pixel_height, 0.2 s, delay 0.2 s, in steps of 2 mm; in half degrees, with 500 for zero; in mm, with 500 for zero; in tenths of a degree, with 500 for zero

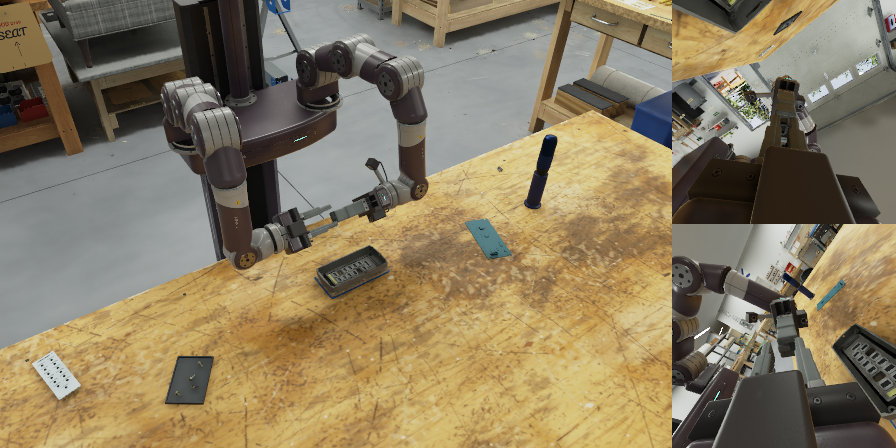R -22 838 1012, 85 0 53, 37 71 -59, 31. L 1 842 1021, -84 0 -54, 38 -70 -60, 13. Base. Camera 1767, 0 65 76, 100 0 0

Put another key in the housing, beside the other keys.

R323218465500500500499 L340214462499500498487
